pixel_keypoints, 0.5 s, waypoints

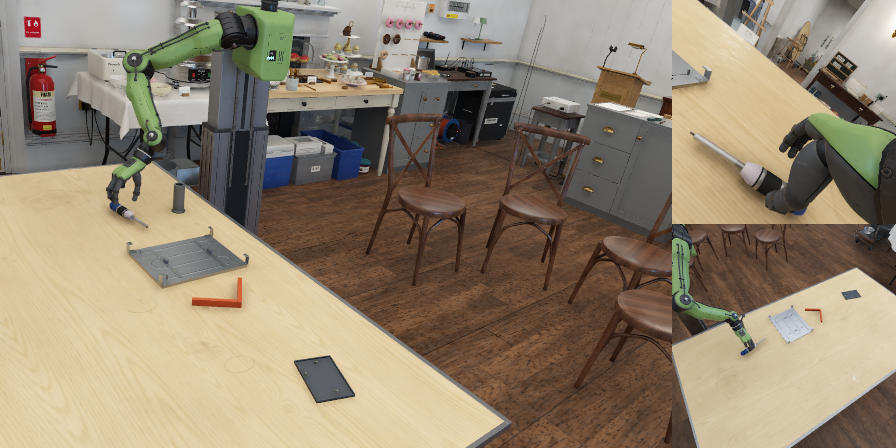R -705 -85 1992, -21 92 32, -60 14 -78, 57, tips 15 11 124, 24 83 125, 6 83 125, -10 40 66. Base. Camera 1657, 15 -90 -40

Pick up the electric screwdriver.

R291431508301478511277484508t500500500i500499500m500500500r500500500 B500500500
